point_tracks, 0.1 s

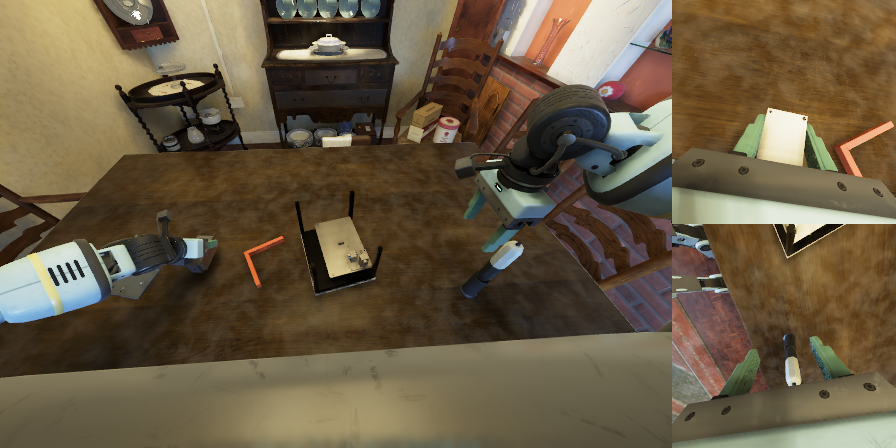R 280 10 436, 0 64 77, -5 -76 64, 71. L -405 59 690, 2 -3 100, 100 2 -2, 50. Base. Camera 633, 0 -64 -77
0: (517.6, 179.1, 0.344)
1: (490.8, 247.5, 0.406)
2: (468.9, 211.0, 0.465)
10: (174.8, 247.6, 0.570)
11: (214.7, 242.5, 0.689)
12: (192.3, 241.9, 0.691)
base: (0.000, 0.000, 0.000)

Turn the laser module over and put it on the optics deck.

0: (517.9, 179.2, 0.343)
1: (491.0, 247.7, 0.406)
2: (469.1, 211.1, 0.464)
10: (173.7, 246.4, 0.566)
11: (212.4, 241.5, 0.686)
12: (193.1, 241.0, 0.687)
